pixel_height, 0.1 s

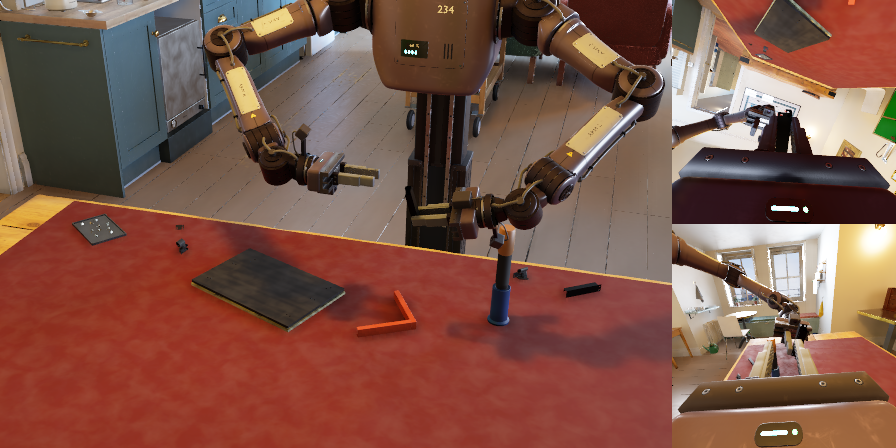R 68 670 1497, 95 0 -30, -30 -1 -95, 30. L 165 733 1443, -94 21 28, -23 25 -94, 18. Base. Camera 1007, 0 46 89, 100 1 0

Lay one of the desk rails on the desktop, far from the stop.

R370176338500500500500 L403201295487502520482
